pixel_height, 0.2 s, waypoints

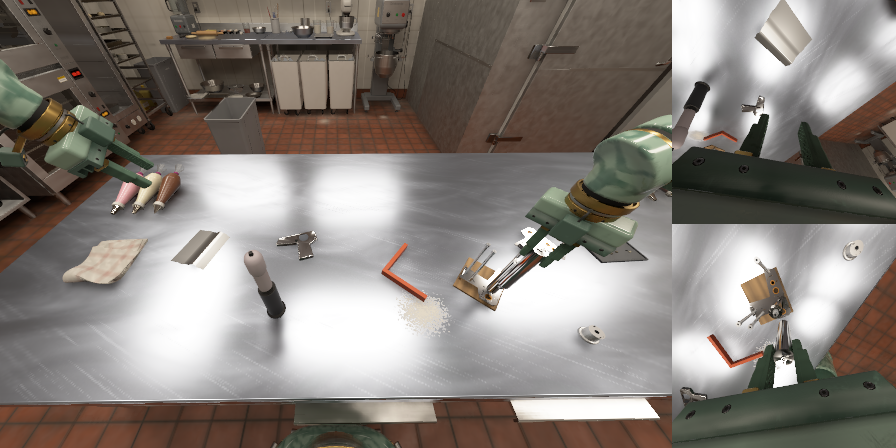R 384 350 253, -1 100 1, 63 1 -78, 24. L -398 261 396, 33 88 34, -29 -25 92, 42. Base. Head 0 46. Camera 569, 0 72 69, 100 0 0

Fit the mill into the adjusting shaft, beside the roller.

R525264184500500500477 L142172308 B500500500 E500500
